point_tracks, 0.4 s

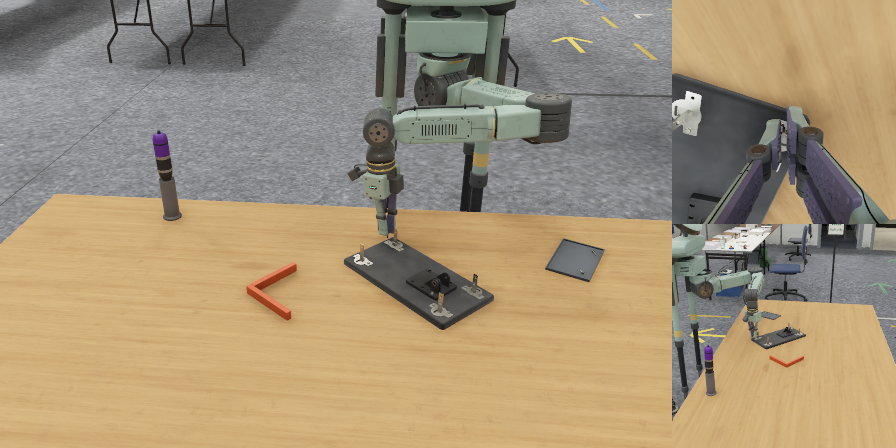R 115 7 1468, 9 88 47, 53 -44 72, 5. Base. Camera 788, -1 -87 -50
0: (381.2, 179.3, 1.412)
1: (381.5, 228.3, 1.459)
2: (386.5, 223.6, 1.477)
base: (0.000, 0.000, 0.000)

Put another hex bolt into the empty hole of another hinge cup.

0: (380.8, 182.4, 1.416)
1: (381.5, 230.7, 1.465)
2: (385.6, 226.9, 1.480)
